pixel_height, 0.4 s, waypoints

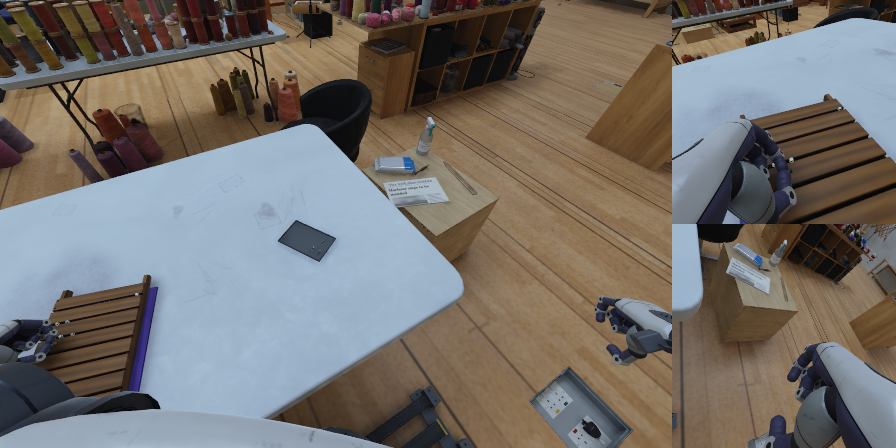R 516 554 191, 0 100 0, 21 0 98, 26, tips 16 18 107, 16 76 107, 6 44 75, -10 40 66, -21 39 59. L -602 627 195, 50 86 13, 26 0 -97, 0, tips 18 -41 106, 19 -53 107, 7 -45 63, -10 -43 56, -22 -42 51. Base. Head 12 49. Camera 683, 0 76 65, 100 0 0

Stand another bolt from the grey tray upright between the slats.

R602335129500501500499t500500500i500500500m500500500r500500500l500501501 L047350053500501500500t501495498i500504498m500500500r500500500l500500500 B500500500 E499500
